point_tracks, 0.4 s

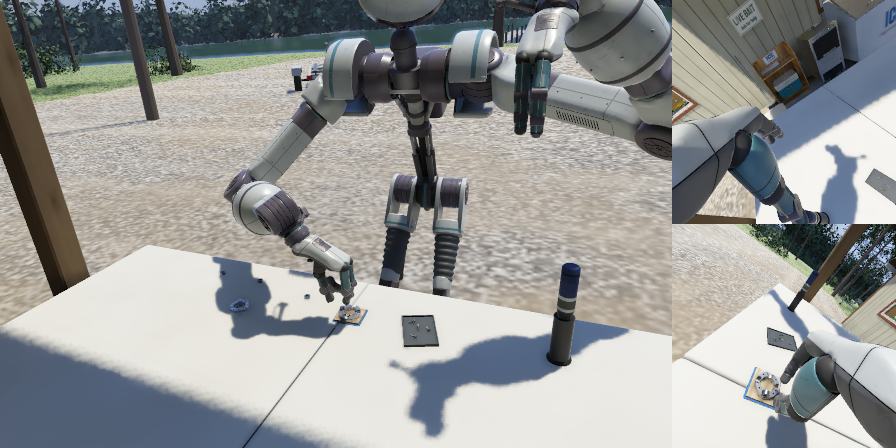R 4 178 1137, 14 92 36, 86 7 -50, 10, tips 21 37 153, 23 80 155, 9 54 93. L 331 -184 789, 8 91 40, 43 -39 81, 119, tips 21 14 152, 30 -130 154, 6 -130 154. Base. Camera 675, -8 -92 -39
0: (329.6, 251.6, 1.094)
1: (331.3, 294.8, 1.145)
2: (341.8, 296.6, 1.130)
3: (0.021, 0.037, 0.153)
4: (0.023, 0.080, 0.155)
5: (0.009, 0.054, 0.093)
10: (536.0, 38.8, 0.742)
11: (533.1, 106.8, 0.846)
12: (525.6, 123.3, 0.733)
13: (0.021, 0.014, 0.152)
14: (0.030, -0.130, 0.154)
15: (0.006, -0.130, 0.154)
base: (0.000, 0.000, 0.000)

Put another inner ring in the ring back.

0: (329.7, 251.7, 1.094)
1: (327.5, 294.2, 1.151)
2: (345.9, 297.3, 1.125)
3: (0.021, 0.017, 0.156)
4: (0.021, 0.103, 0.157)
10: (536.1, 38.7, 0.742)
11: (533.2, 106.8, 0.846)
12: (525.7, 123.2, 0.733)
